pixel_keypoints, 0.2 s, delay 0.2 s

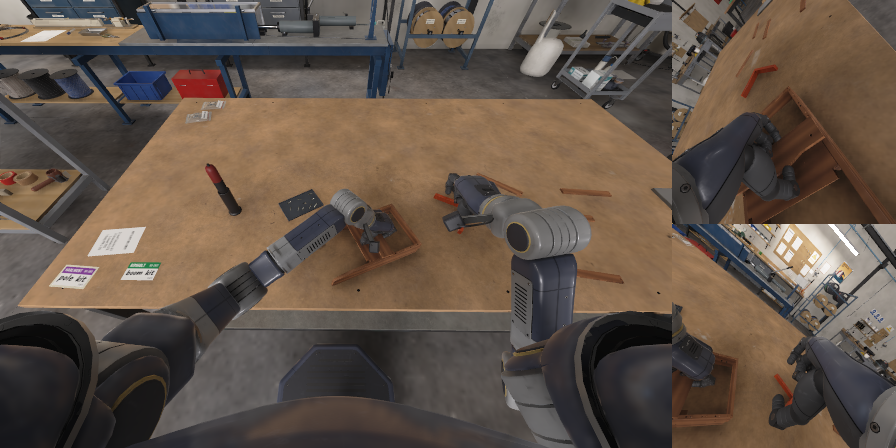R 270 -43 538, 0 26 96, 0 -96 26, 33, tips 15 14 109, 15 80 109, 6 44 74, -10 40 66, -21 39 60. L 128 51 720, -6 53 84, -93 27 -24, 24, tips 17 -20 106, 17 -73 108, 6 -45 63, -10 -43 56, -22 -42 51. Base. Head 0 55. Camera 669, 0 -57 -82

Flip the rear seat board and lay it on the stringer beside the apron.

R641440500612489498609455502t500499499i500500500m500500500r500500499l500500500 L548493502534524504542520499t500491497i502509497m500500500r500500500l501501501 B500500500
